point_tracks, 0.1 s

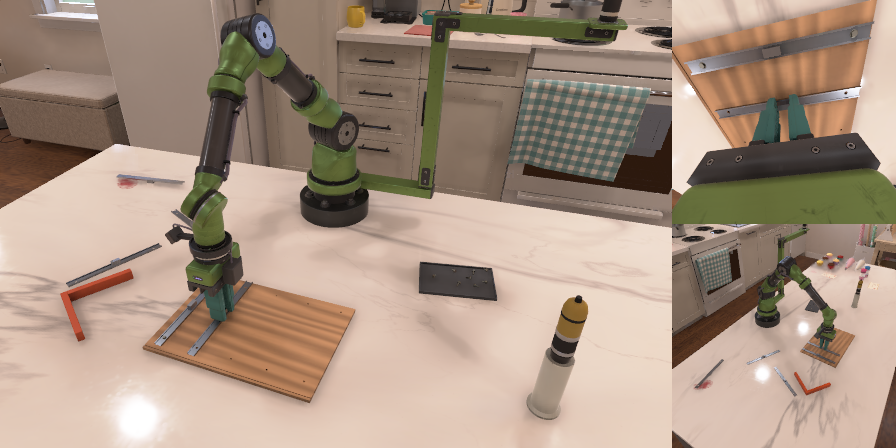R -206 153 885, 0 84 54, 35 -51 79, 17. Camera 632, -1 -84 -54
0: (212.0, 254.4, 0.819)
1: (215.5, 314.4, 0.870)
2: (226.4, 301.3, 0.899)

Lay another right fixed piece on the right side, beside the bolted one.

0: (212.0, 254.3, 0.819)
1: (213.5, 316.7, 0.865)
2: (228.3, 299.0, 0.904)
